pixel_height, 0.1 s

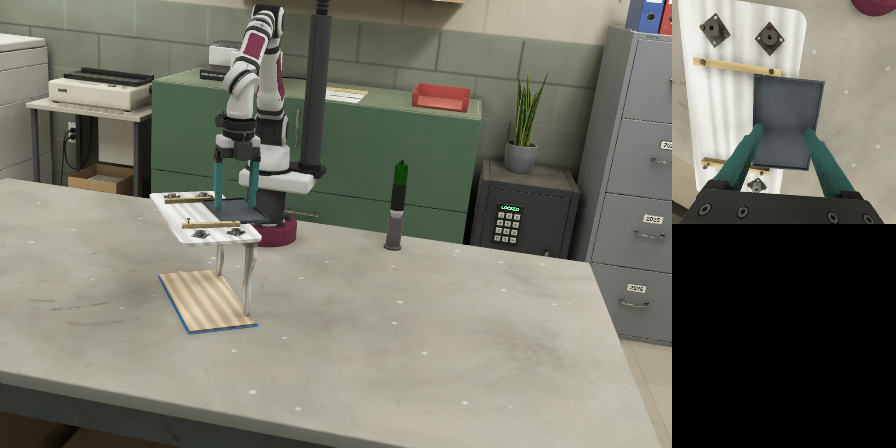R -166 456 1440, 0 100 0, 89 0 45, 60. Camera 669, 3 32 95, 100 -9 0

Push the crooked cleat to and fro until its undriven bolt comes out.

R234204207500500500500
